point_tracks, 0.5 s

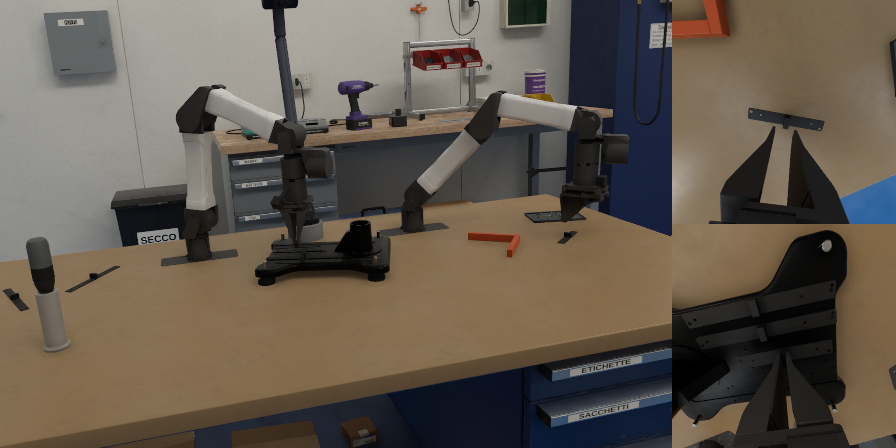R -96 38 1504, 7 96 27, -99 4 12, 6. L 592 -18 1608, 5 97 25, 61 -23 76, 22. Camera 1251, -6 -96 -26
0: (290.6, 190.3, 1.472)
1: (300.6, 238.7, 1.502)
2: (289.8, 239.1, 1.505)
10: (566.9, 169.8, 1.578)
11: (567.4, 214.1, 1.624)
12: (562.1, 217.7, 1.592)

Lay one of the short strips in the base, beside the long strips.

0: (291.1, 191.6, 1.475)
1: (299.8, 239.9, 1.506)
2: (291.6, 240.3, 1.508)
10: (566.9, 169.7, 1.578)
11: (567.4, 214.0, 1.624)
12: (562.0, 217.6, 1.592)
